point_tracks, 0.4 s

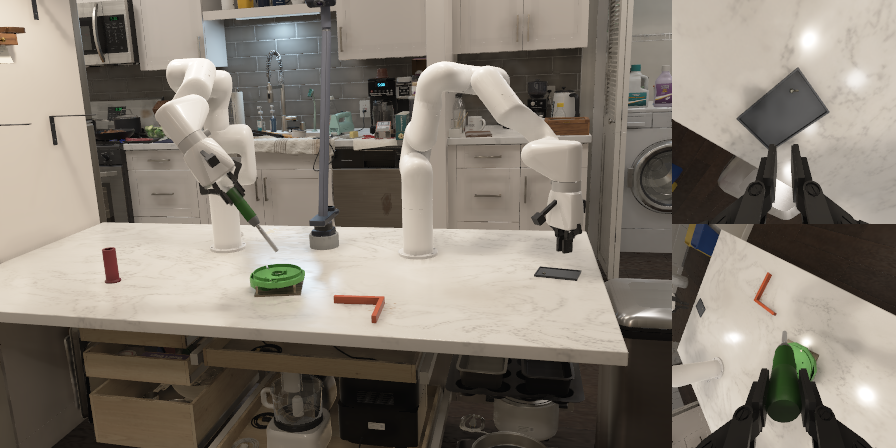R -268 -80 1696, 62 79 1, -77 61 -21, 30. L 634 53 1818, 5 97 24, -39 -20 90, 15. Camera 603, -5 -97 -24
0: (202.5, 155.4, 1.694)
1: (239.0, 186.2, 1.701)
2: (223.5, 197.7, 1.691)
10: (565.0, 199.8, 1.790)
11: (559.2, 240.7, 1.834)
12: (568.1, 243.5, 1.803)

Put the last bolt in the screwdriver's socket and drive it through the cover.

0: (202.3, 155.3, 1.694)
1: (237.4, 187.1, 1.700)
2: (224.9, 196.4, 1.691)
10: (550.4, 209.8, 1.792)
11: (545.1, 250.5, 1.836)
12: (553.7, 253.4, 1.805)
